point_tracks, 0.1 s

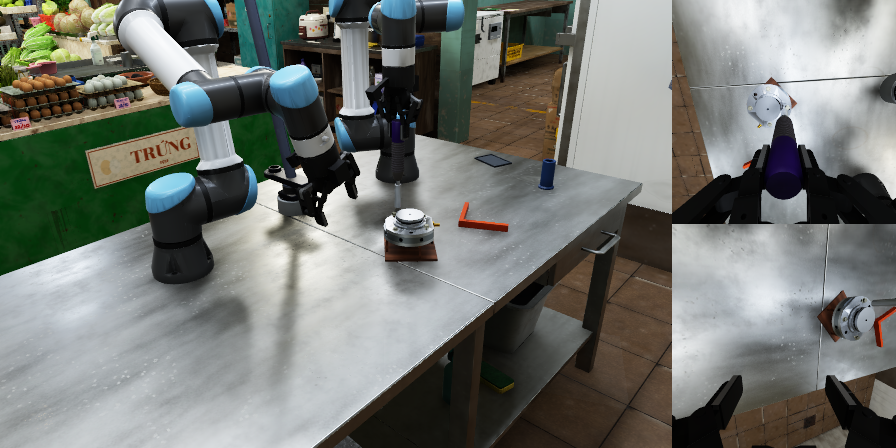R 3 -35 1093, 28 73 63, 66 -62 43, 85. L 150 -230 1300, 5 91 42, -66 -29 69, 31. Camera 673, -4 -90 -43
0: (318.9, 157.9, 1.018)
1: (319.0, 221.7, 1.071)
2: (353.1, 190.2, 1.116)
10: (397.5, 76.6, 1.249)
11: (389.7, 125.7, 1.318)
12: (405.4, 129.3, 1.282)

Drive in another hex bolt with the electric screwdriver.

0: (319.0, 157.8, 1.018)
1: (319.1, 221.6, 1.071)
2: (353.1, 190.3, 1.116)
10: (397.6, 75.6, 1.255)
11: (394.6, 125.6, 1.313)
12: (400.7, 127.0, 1.299)
